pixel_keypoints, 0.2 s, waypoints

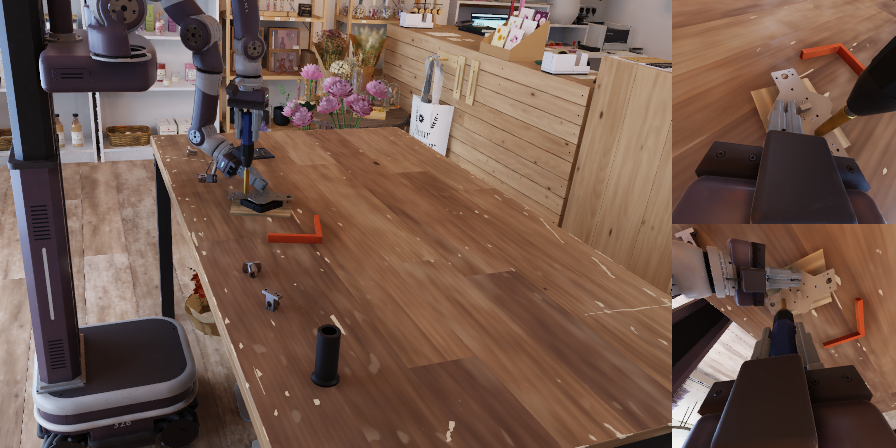R -229 -231 1635, -8 91 41, 98 13 -11, 33. L -204 -109 1734, 76 64 -15, -44 33 -83, 4. Base. Camera 1426, 7 -91 -40

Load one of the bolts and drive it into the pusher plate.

R412300501404367501419369501 L393400500422443499428439503 B500500500
